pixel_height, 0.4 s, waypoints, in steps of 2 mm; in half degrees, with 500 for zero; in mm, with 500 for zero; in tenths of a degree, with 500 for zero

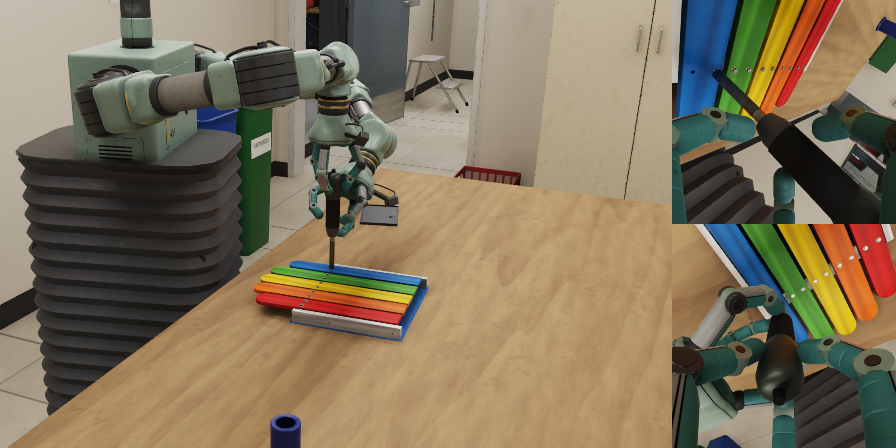R 3 452 1480, 0 100 -1, -99 0 -15, 28, tips 0 -25 144, 18 9 143, -18 10 143. L 5 534 1481, -39 59 -71, 62 -40 -67, 48, tips 0 32 134, 28 -16 133, -28 -16 134. Base. Camera 1421, 1 34 94, 100 -2 0

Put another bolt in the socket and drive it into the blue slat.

R330187482500500501485t499515493i486491493m516489490 L331224443500500500491t500496499i495502499m504502499 B500500500
